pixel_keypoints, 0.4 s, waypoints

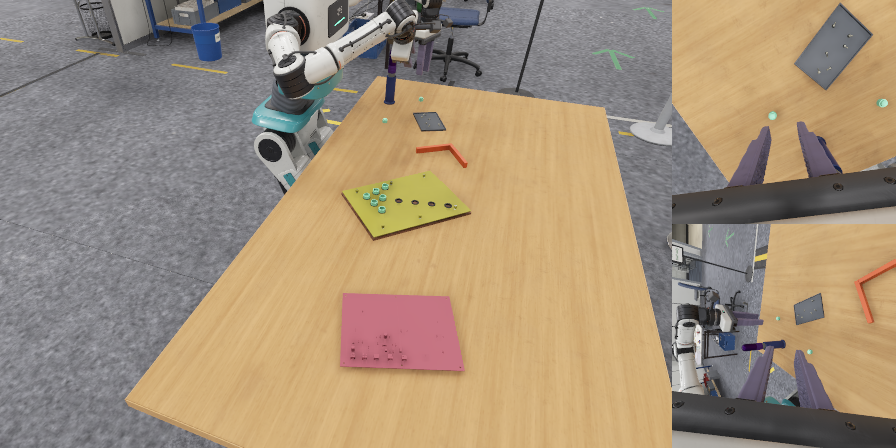R 224 -508 1315, 25 1 97, -21 98 4, 32. L 348 -618 1731, 0 77 64, -63 50 -59, 40. Base. Camera 783, 0 -76 -64

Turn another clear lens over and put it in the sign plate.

R570239516579222496576249512 L588249537580295537589289534 B500500500
